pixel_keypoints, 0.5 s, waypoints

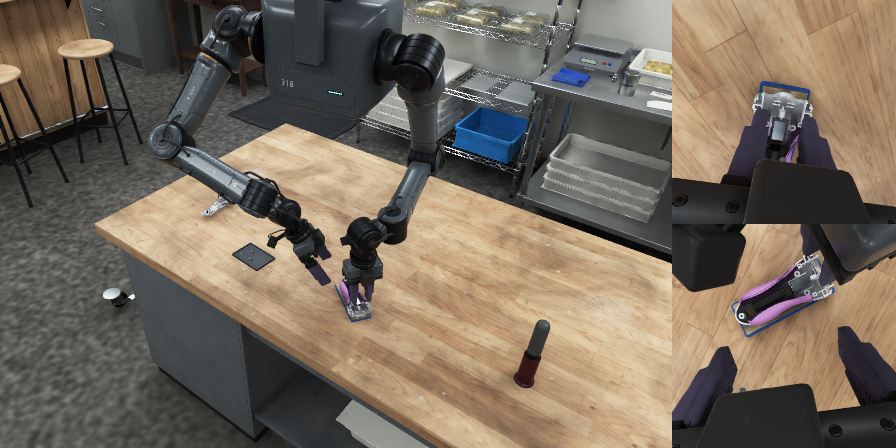R -30 117 1446, 48 71 52, 0 59 -81, 94. L 66 194 1432, -2 81 59, -95 17 -26, 30. Base. Camera 1077, 2 -81 -59

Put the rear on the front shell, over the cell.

R464456444 L529496443517555446535550446 B500500500
